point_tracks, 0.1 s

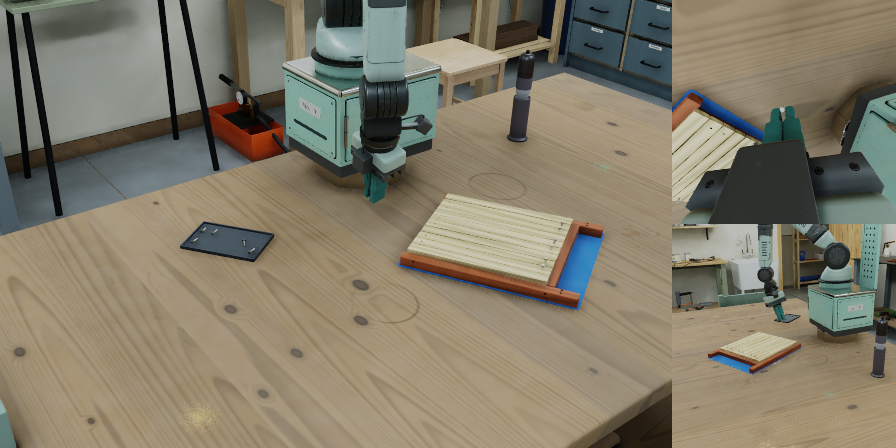R 71 -59 1476, -3 68 73, -60 -60 53, 6. Camera 778, 0 -87 -50
0: (378.1, 142.0, 1.388)
1: (378.1, 195.3, 1.469)
2: (369.3, 187.1, 1.483)

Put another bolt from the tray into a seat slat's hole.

0: (409.0, 134.3, 1.409)
1: (401.6, 190.6, 1.481)
2: (395.4, 184.5, 1.493)
